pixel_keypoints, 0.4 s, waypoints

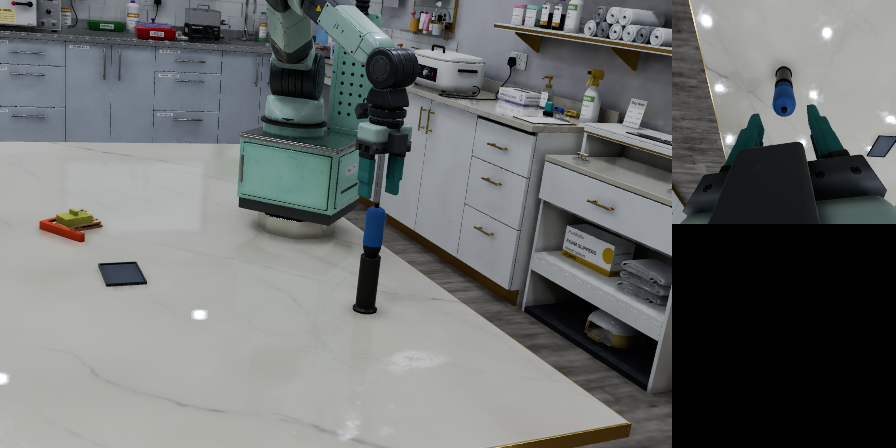R 80 -65 1471, -9 95 29, -77 12 -62, 58. Camera 598, 10 -95 -29

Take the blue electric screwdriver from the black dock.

R543420517552508517520515516
